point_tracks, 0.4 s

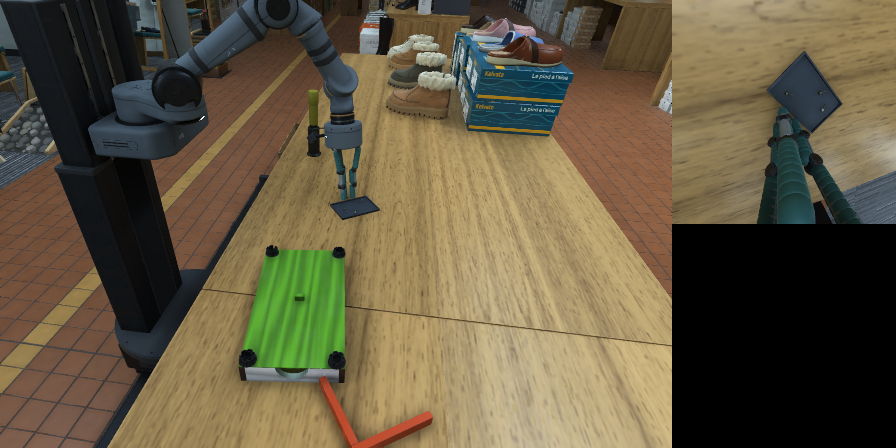R 30 -86 1169, 6 91 41, 43 34 -84, 16. Base. Camera 610, 2 -82 -57
0: (343.4, 150.8, 1.120)
1: (342.9, 190.7, 1.184)
2: (348.6, 194.3, 1.154)
base: (0.000, 0.000, 0.000)

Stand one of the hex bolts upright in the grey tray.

0: (343.3, 151.1, 1.120)
1: (343.8, 191.7, 1.180)
2: (349.5, 194.8, 1.149)
